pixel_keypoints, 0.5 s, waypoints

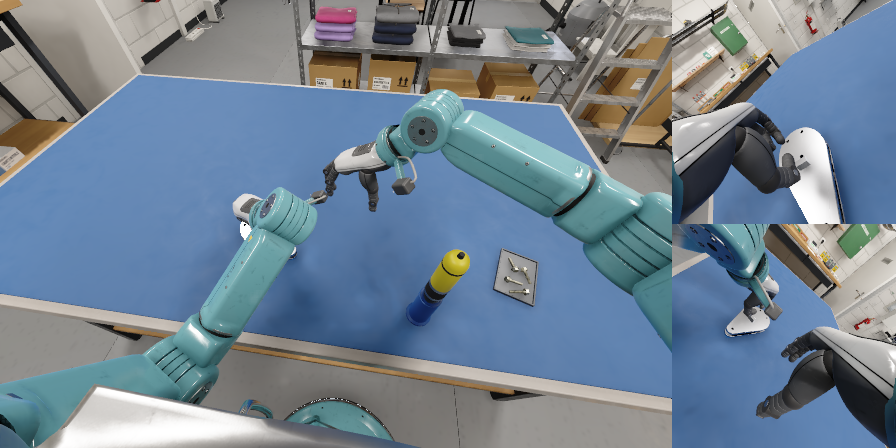R 33 -55 548, 0 59 81, -88 -39 29, 80, tips 16 1 126, 21 95 126, 4 97 125. L -170 6 597, -11 43 89, 82 55 -17, 9, tips 17 -30 107, 18 -64 108, 7 -44 74. Base. Head 9 53. Camera 1299, 0 -60 -80

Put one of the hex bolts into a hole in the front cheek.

R536389494554475493507447497t500500500m500500500 L413460500427507501419498499t500500499i500500500m500500499 B499528500
